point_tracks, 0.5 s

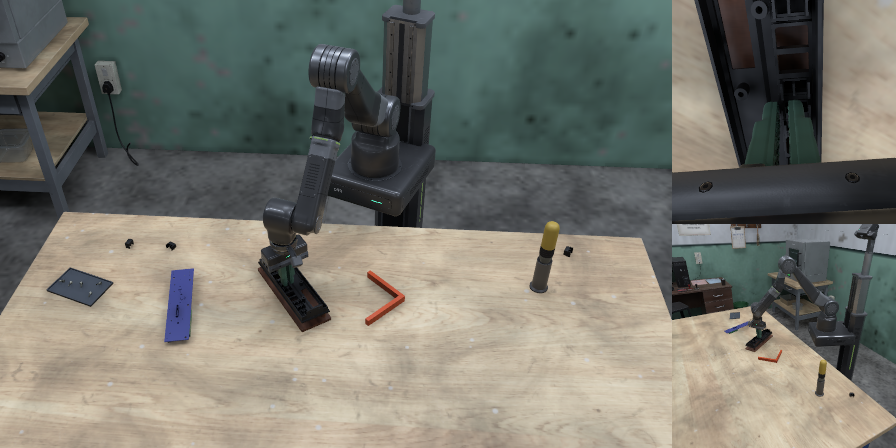R -128 145 1862, 2 74 67, -86 35 -36, 7. Base. Camera 1344, -2 -77 -64
0: (283.0, 245.4, 1.781)
1: (290.8, 276.4, 1.867)
2: (281.6, 280.3, 1.857)
base: (0.000, 0.000, 0.000)

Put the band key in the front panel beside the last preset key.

0: (284.4, 235.8, 1.763)
1: (293.2, 267.2, 1.849)
2: (282.2, 271.8, 1.838)
